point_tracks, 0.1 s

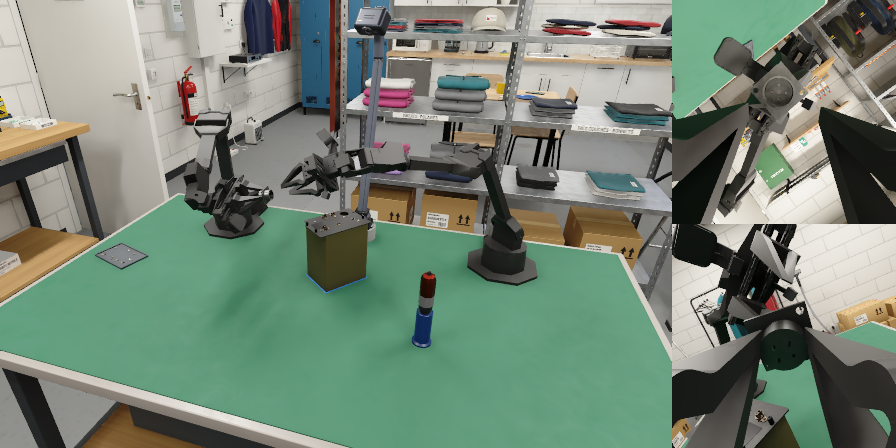R -187 -71 1102, 93 -4 -37, -23 71 -67, 24. L -114 -90 1073, -92 29 28, -35 -26 -90, 42. Camera 1507, 0 -89 -45
0: (220.1, 197.6, 1.145)
1: (263.2, 188.9, 1.116)
2: (257.1, 200.7, 1.087)
10: (333.3, 170.2, 1.040)
11: (282.3, 181.7, 1.046)
12: (293.7, 190.1, 1.101)

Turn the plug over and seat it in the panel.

0: (220.1, 197.5, 1.145)
1: (262.9, 189.5, 1.115)
2: (257.5, 200.0, 1.089)
10: (332.4, 170.8, 1.040)
11: (281.4, 182.3, 1.045)
12: (292.8, 190.7, 1.101)
